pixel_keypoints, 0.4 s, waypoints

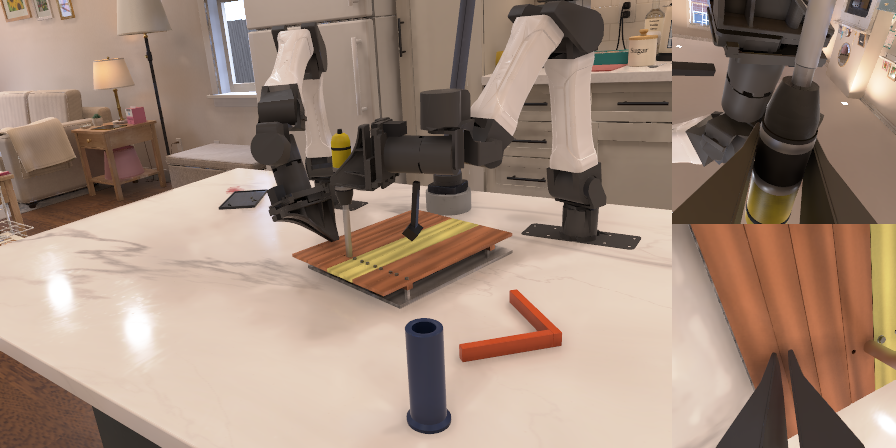R -5 20 1045, 33 95 -1, 51 -19 -84, 8. L 9 -74 936, -88 -8 47, -47 31 -82, 31. Camera 411, -10 -94 -32

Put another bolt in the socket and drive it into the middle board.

R475422500491517502501512498 L573437500498437502511427498
